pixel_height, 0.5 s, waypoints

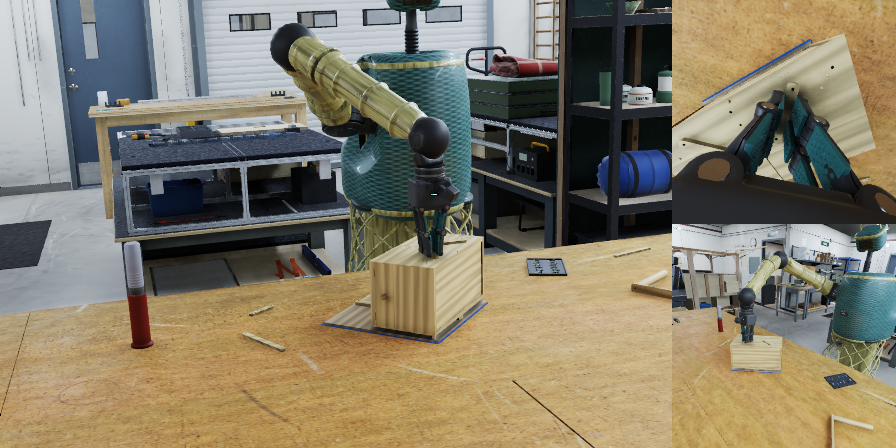R 181 445 1683, -1 100 0, -97 -1 -25, 12. Base. Camera 626, -1 22 97, 100 5 0

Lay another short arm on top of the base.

R429247176500500500488 B500500500
